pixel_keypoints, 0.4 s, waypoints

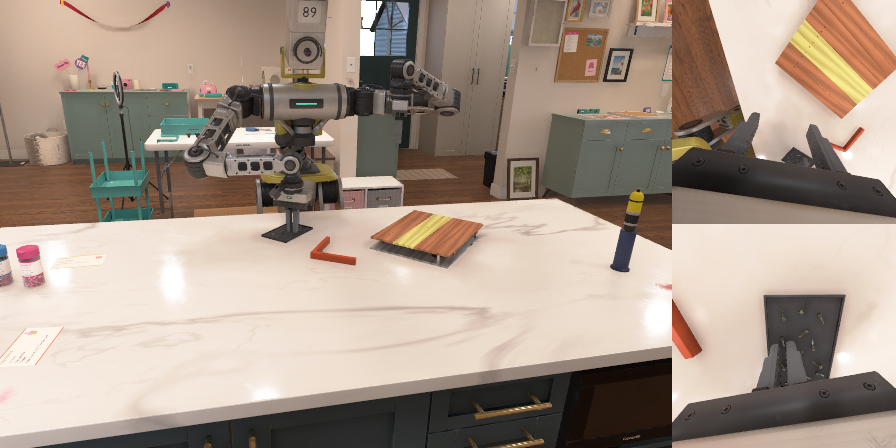R -136 12 1530, -2 94 34, -95 -12 30, 9. L 199 -277 1558, -2 94 34, -14 33 -93, 66. Base. Camera 559, 2 -94 -34

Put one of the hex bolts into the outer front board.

R456454502461509501451507503 B500500500
